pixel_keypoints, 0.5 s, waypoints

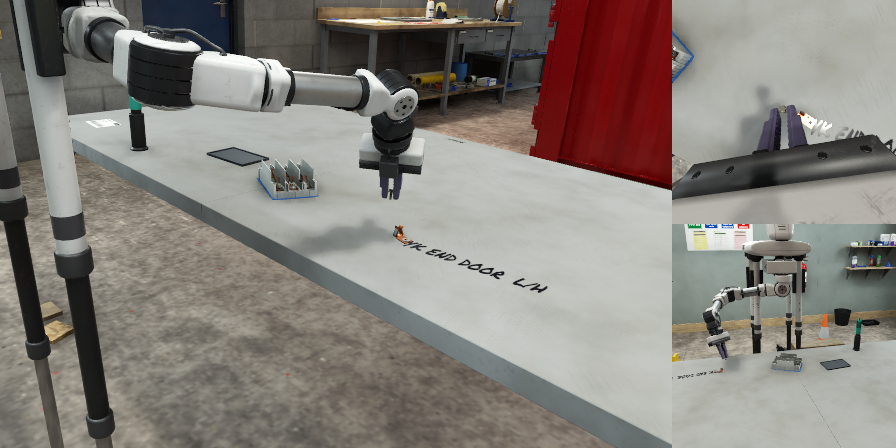R 105 -63 1115, 5 66 75, 98 12 -18, 11. Base. Camera 1210, 4 -92 -38

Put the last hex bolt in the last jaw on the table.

R571444476563503483573505485 B500500500
